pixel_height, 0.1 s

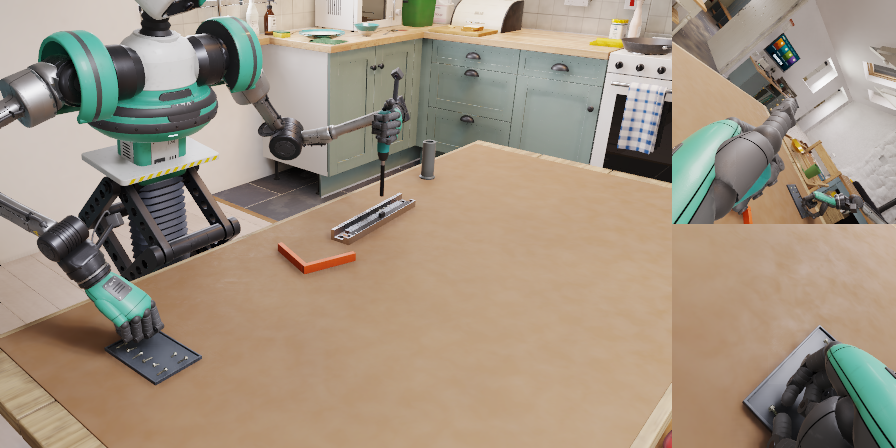R -348 646 958, -4 97 24, 92 13 -36, 0, tips 18 35 107, 18 59 108, 6 43 74, -10 41 66, -22 39 60. L 74 390 1489, -82 -3 -58, -58 1 82, 0, tips 65 -96 79, 22 -49 84, 5 -46 83, -11 -41 81, -29 -53 79. Base. Camera 658, 0 41 91, 100 -1 0

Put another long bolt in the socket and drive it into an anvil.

R139334008500501500501t500499500i500500500m500500500r500499499l500500500 L364119268500500499500t499500500i500500497m500500496r500500497l500500499
